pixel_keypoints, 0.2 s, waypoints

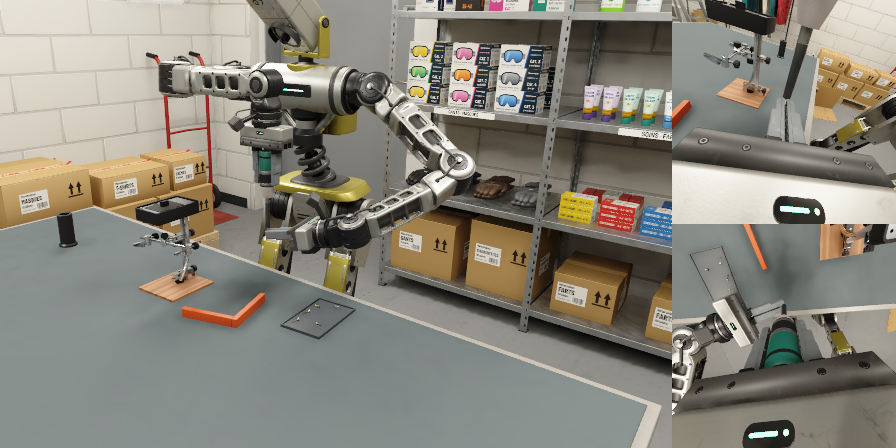R -155 -102 1296, -3 94 33, -88 -18 44, 34. L -149 23 1335, -90 2 43, 40 -29 87, 2. Base. Camera 595, 2 -94 -33

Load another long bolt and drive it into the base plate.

R430357502435437508427435496 L481511500437510497434513502
